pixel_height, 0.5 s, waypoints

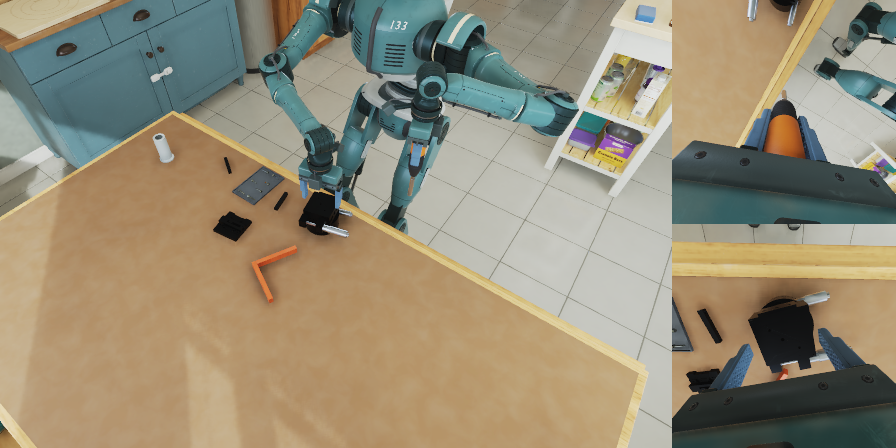R -39 914 848, 0 100 -1, 92 0 -38, 92. L 204 724 819, 0 100 0, 32 0 95, 35. Base. Camera 1019, 0 77 64, 100 0 0

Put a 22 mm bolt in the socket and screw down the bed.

R300185119500557497466 L416154296500500500490
